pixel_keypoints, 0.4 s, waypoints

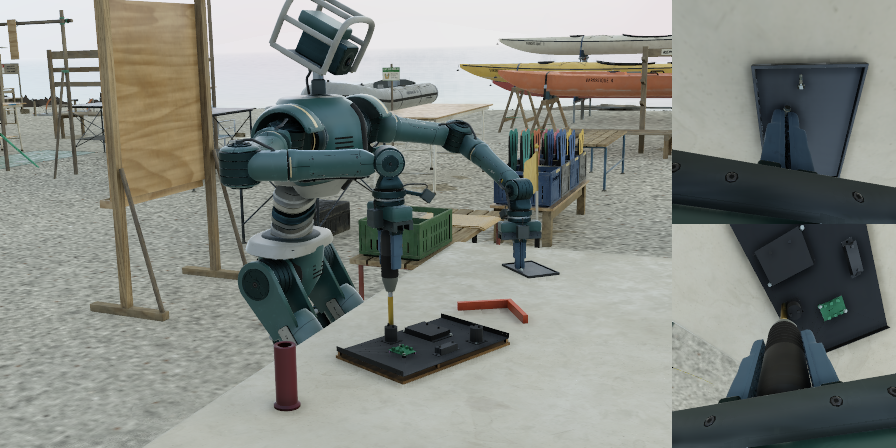R 113 77 1770, 3 98 21, 45 17 -88, 36. L 513 112 2375, 3 99 13, 100 -4 5, 2. Base. Camera 1379, -3 -98 -20

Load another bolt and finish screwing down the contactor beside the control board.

R552473501550555492556559510 L681495500684558500679558500 B500500500
